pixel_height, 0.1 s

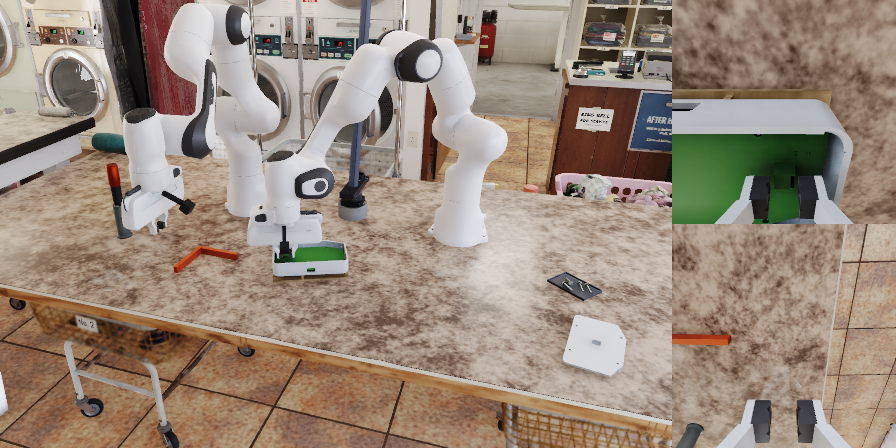R -442 606 1233, 0 100 0, -33 0 -95, 17. L -142 745 1342, 0 100 -1, -100 0 -8, 18. Camera 808, 0 44 90, 100 0 0

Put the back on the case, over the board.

L284246082
